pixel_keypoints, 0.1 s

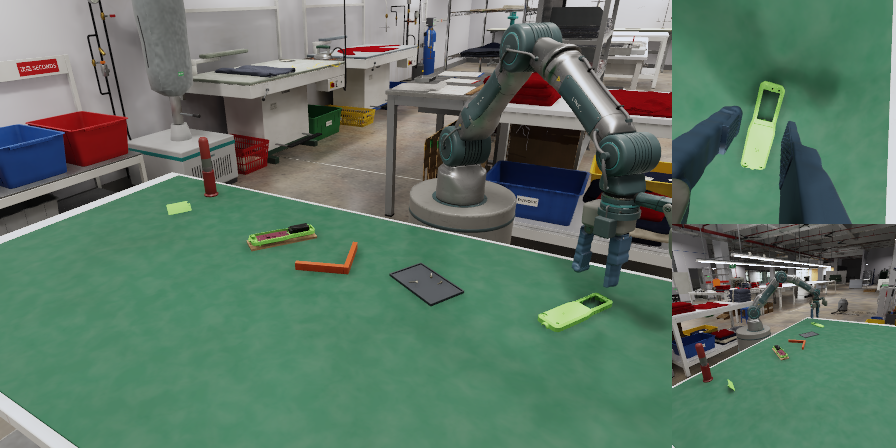R 536 108 923, 6 94 34, 44 28 -85, 52. Base. Camera 588, -2 -90 -43

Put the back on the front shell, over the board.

R779495499755571498789591498 B500500500
